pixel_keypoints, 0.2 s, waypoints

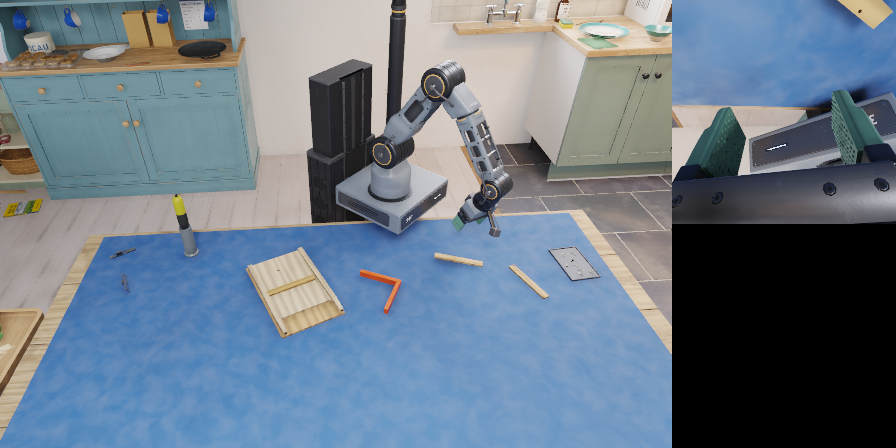R 423 -9 1583, -23 53 82, -87 26 -42, 76. Base. Camera 1085, -3 -79 -61

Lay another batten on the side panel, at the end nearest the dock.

R649471493635494496619512484 B500500500
